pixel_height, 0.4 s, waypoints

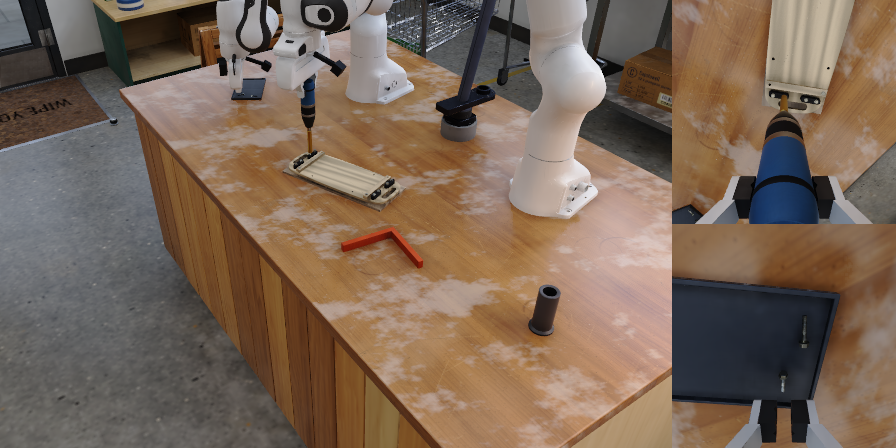R -324 883 1889, -2 100 0, 8 0 -100, 9. L -85 701 1484, 3 100 -2, -46 0 -89, 36. Camera 917, -1 60 80, 100 2 0

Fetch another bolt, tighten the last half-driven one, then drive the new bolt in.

R237087030500500500501 L306088214500500500464
